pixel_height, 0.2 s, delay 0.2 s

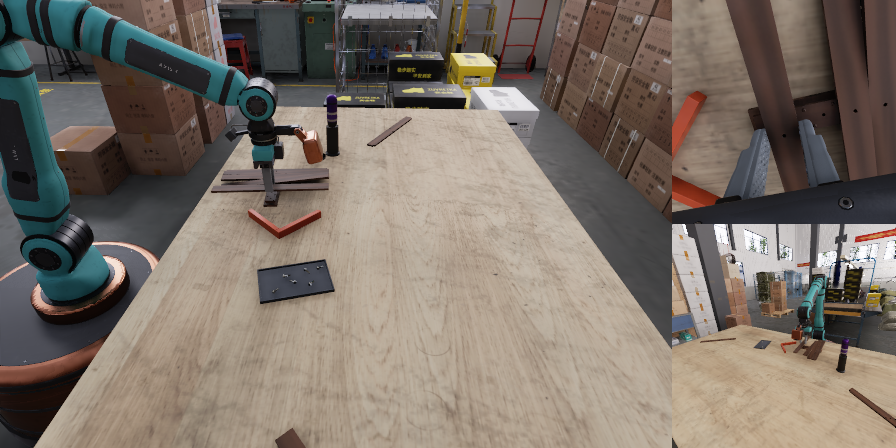R -181 522 923, 1 100 0, -1 0 100, 28. Base. Camera 572, -1 58 82, 100 1 0

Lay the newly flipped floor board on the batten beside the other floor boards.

R269185044500500500497 B500500500
